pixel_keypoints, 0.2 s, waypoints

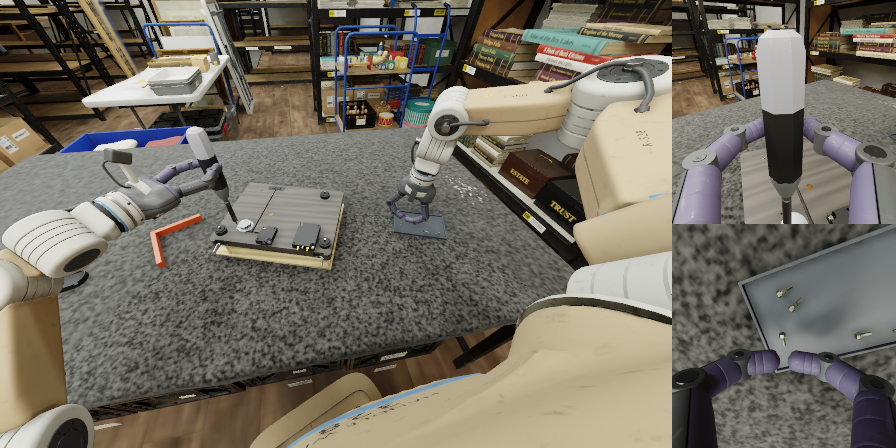R 196 -13 653, -7 65 75, 84 44 -30, 5, tips 0 -11 130, 0 11 131. L -259 -116 451, 43 -60 67, 90 30 -31, 25, tips 0 21 145, 0 -21 146. Base. Head -29 46. Camera 1249, 0 -70 -72

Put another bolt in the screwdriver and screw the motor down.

R579447506560490509571498505t500500500i500500500 L313459501377416505367410495t500471486i500544473 B500500500
